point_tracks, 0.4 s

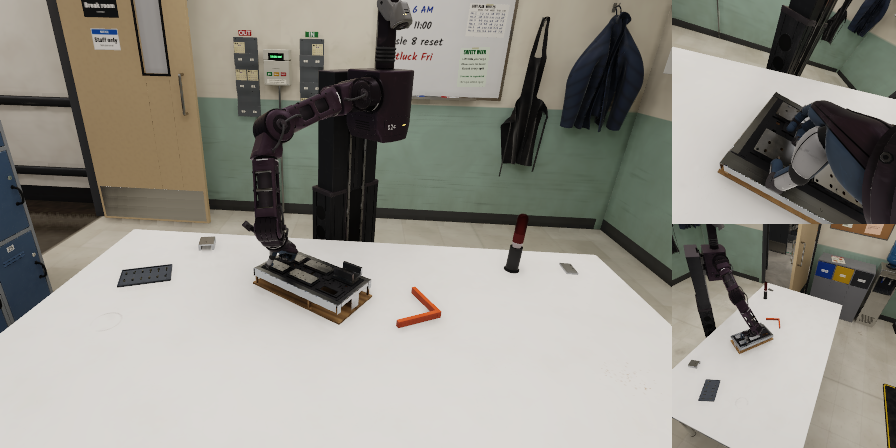R -174 115 1203, -28 79 54, 58 -30 75, 27, tips 13 12 91, 13 66 91, 5 37 62, -8 34 56, -17 32 50. Base. Camera 671, 2 -91 -41
0: (285.3, 230.1, 1.138)
1: (270.8, 264.9, 1.185)
2: (281.9, 258.9, 1.221)
3: (0.013, 0.012, 0.091)
4: (0.013, 0.066, 0.091)
5: (0.005, 0.037, 0.062)
6: (-0.008, 0.034, 0.056)
7: (-0.017, 0.032, 0.050)
base: (0.000, 0.000, 0.000)

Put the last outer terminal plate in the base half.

0: (284.4, 216.3, 1.122)
1: (269.7, 252.1, 1.169)
2: (281.1, 246.4, 1.205)
3: (0.012, 0.011, 0.091)
6: (-0.008, 0.034, 0.055)
